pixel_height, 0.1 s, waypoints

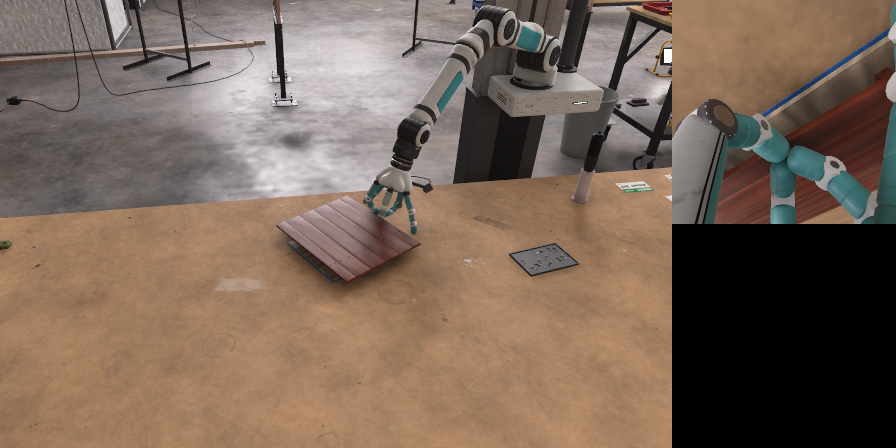R 127 825 1258, -32 91 -26, -72 -41 -56, 4, tips 0 -9 131, 100 -33 140, 7 8 132, -7 9 132, -101 -33 139. Base. Camera 864, 0 56 83, 100 0 0

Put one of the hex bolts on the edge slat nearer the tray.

R380217032500500499496t500500499i501500500m496500499r504499498l496499497 B500499500
